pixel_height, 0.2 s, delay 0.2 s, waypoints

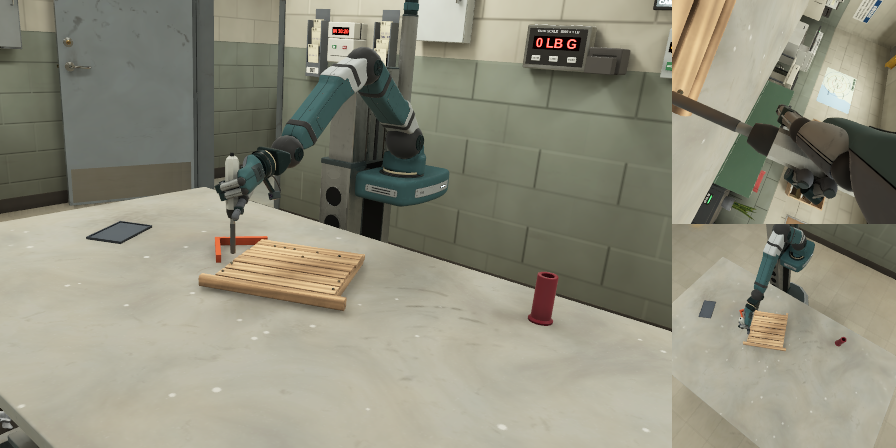R -251 321 1190, -90 35 -27, 25 -11 -96, 0, tips 65 96 79, 21 32 68, 4 33 60. Base. Camera 501, 2 29 96, 100 -6 0

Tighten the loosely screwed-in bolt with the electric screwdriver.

R205198176500500500500t499500501i500502496m501505495 B500500500
